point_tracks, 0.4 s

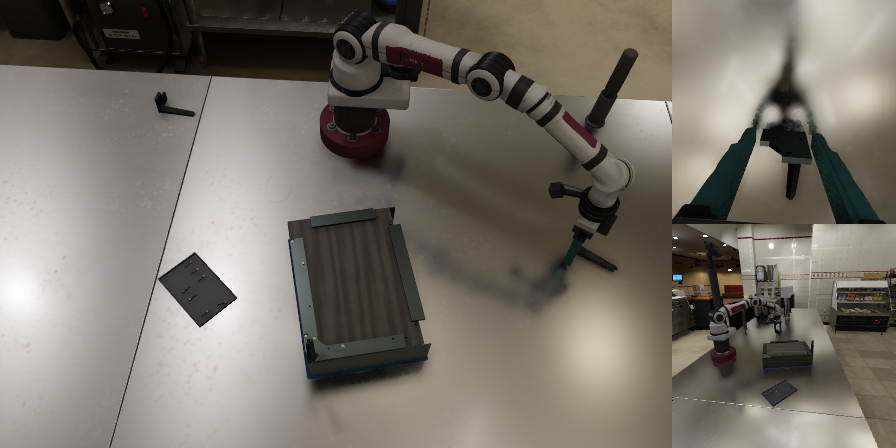R 510 52 1254, 6 57 82, 59 -68 43, 58. Camera 1108, 0 -54 -84
0: (591.5, 214.4, 1.156)
1: (566.7, 260.3, 1.237)
2: (582.1, 234.7, 1.271)

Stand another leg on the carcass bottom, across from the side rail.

0: (591.4, 214.7, 1.157)
1: (570.7, 253.9, 1.247)
2: (578.3, 241.4, 1.264)
